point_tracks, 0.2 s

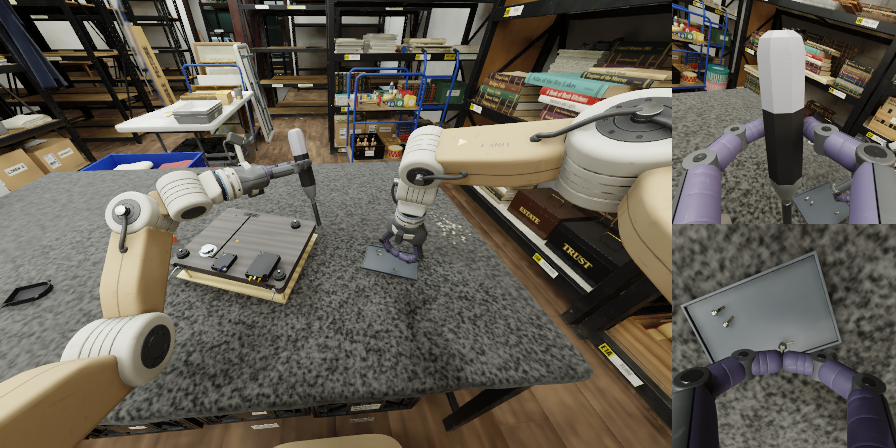R 165 89 589, 6 68 73, 78 43 -46, 0, tips 0 -8 130, 0 5 130. L -81 -137 510, 76 -38 53, 62 18 -77, 25, tips 0 21 145, 0 -21 146. Base. Head -4 39. Camera 1251, 0 -77 -63
0: (405.9, 226.1, 0.501)
1: (394.4, 254.9, 0.593)
2: (401.3, 258.7, 0.584)
3: (0.000, -0.008, 0.130)
4: (0.000, 0.005, 0.130)
10: (248.9, 177.4, 0.447)
11: (304.7, 162.7, 0.493)
12: (294.8, 163.3, 0.527)
13: (0.000, 0.021, 0.145)
14: (0.000, -0.021, 0.146)
base: (0.000, 0.000, 0.000)
head: (-0.076, 0.682)

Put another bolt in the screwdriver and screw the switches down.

0: (399.6, 225.2, 0.491)
1: (386.8, 252.3, 0.587)
2: (394.1, 255.4, 0.580)
3: (0.000, -0.006, 0.128)
4: (0.000, 0.002, 0.128)
10: (239.2, 177.3, 0.458)
11: (292.5, 161.0, 0.508)
12: (287.4, 163.9, 0.533)
13: (0.000, -0.008, 0.132)
14: (0.000, 0.024, 0.117)
head: (-0.079, 0.683)
